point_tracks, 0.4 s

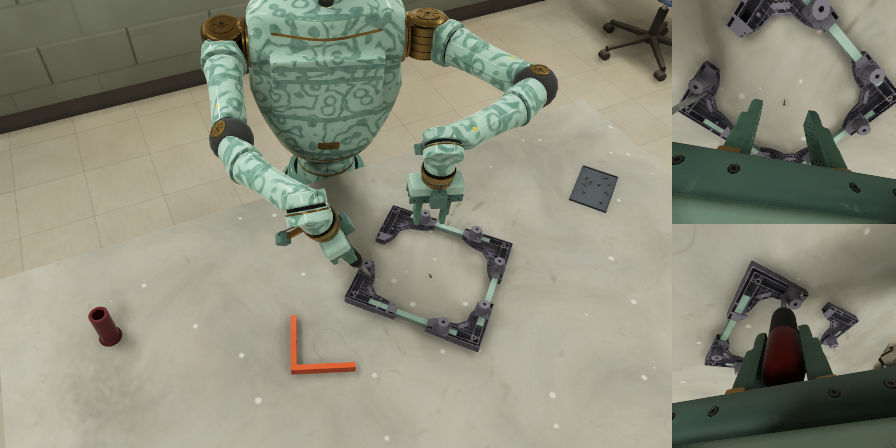R 22 54 1181, 36 40 84, -38 -77 52, 32. L 205 -13 1256, -1 66 76, 100 -5 5, 46. Base. Camera 1086, 0 -66 -75
0: (324.1, 226.4, 1.079)
1: (350.7, 259.1, 1.167)
2: (341.1, 239.4, 1.194)
10: (435.9, 178.0, 1.166)
11: (443.1, 216.2, 1.258)
12: (413.6, 217.8, 1.255)
base: (0.000, 0.000, 0.000)

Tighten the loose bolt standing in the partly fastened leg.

0: (323.0, 223.1, 1.071)
1: (346.7, 250.6, 1.167)
2: (343.0, 242.9, 1.177)
10: (435.9, 177.9, 1.166)
11: (443.1, 216.2, 1.258)
12: (413.6, 217.7, 1.255)
